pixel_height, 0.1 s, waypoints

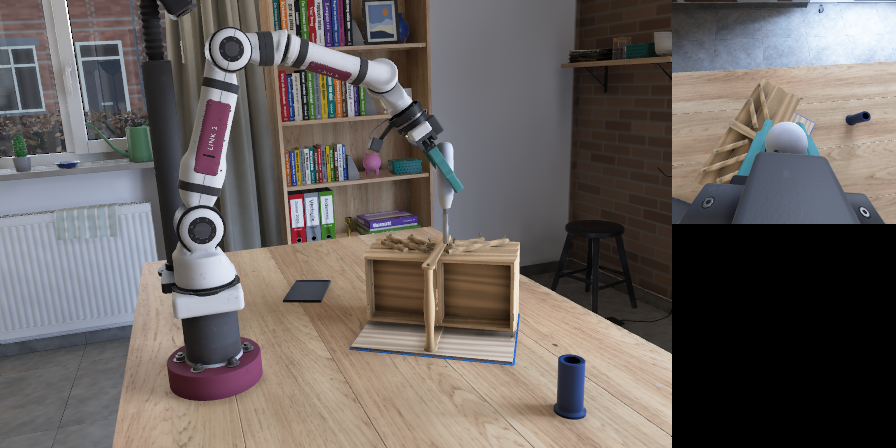R 214 207 1131, 54 84 4, 8 -1 -100, 34. Camera 523, -1 23 97, 100 6 0

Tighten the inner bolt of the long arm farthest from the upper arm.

R456181316501500499467
